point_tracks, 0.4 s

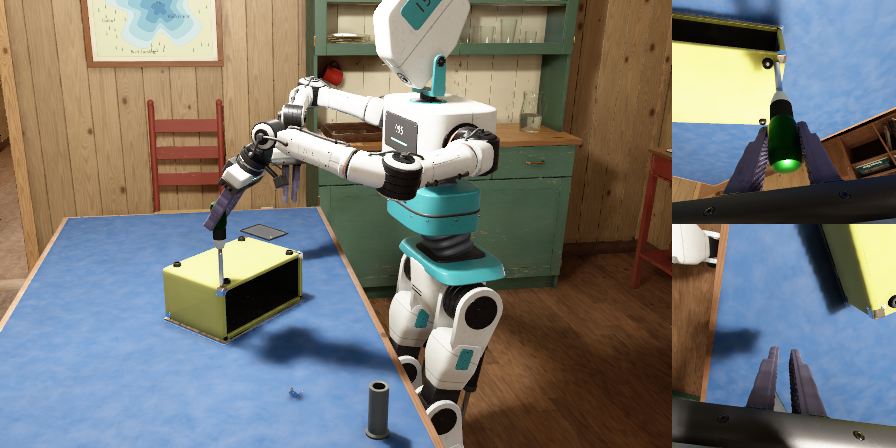R -138 -78 2042, -7 87 49, -94 10 -32, 15. L -282 -7 1603, -53 72 45, -34 30 -89, 38. Base. Camera 829, 1 -95 -33
0: (290.4, 159.8, 1.983)
1: (294.4, 196.2, 2.047)
2: (283.0, 197.2, 2.036)
10: (238.4, 181.4, 1.549)
11: (208.2, 223.6, 1.577)
12: (220.5, 216.3, 1.629)
base: (0.000, 0.000, 0.000)

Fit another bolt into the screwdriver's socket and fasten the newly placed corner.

0: (290.4, 159.8, 1.984)
1: (294.4, 196.2, 2.047)
2: (283.0, 197.2, 2.036)
10: (238.5, 184.7, 1.550)
11: (212.5, 224.5, 1.595)
12: (216.9, 221.8, 1.613)
